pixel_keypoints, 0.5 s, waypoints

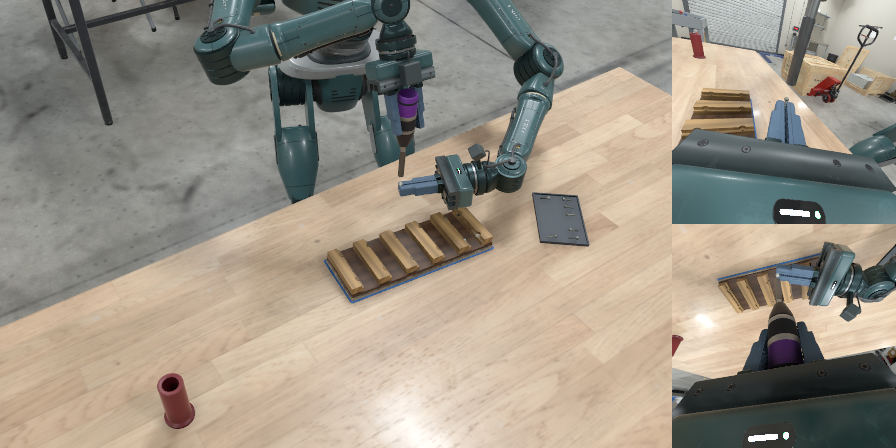R 128 -177 1178, 18 91 38, 89 -32 34, 36. L 135 -70 1292, -99 15 -5, -14 -69 71, 2. Base. Camera 949, 1 -72 -70

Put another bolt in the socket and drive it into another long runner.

R560266513565367518573362508 L627432500566439502569452498 B500500500
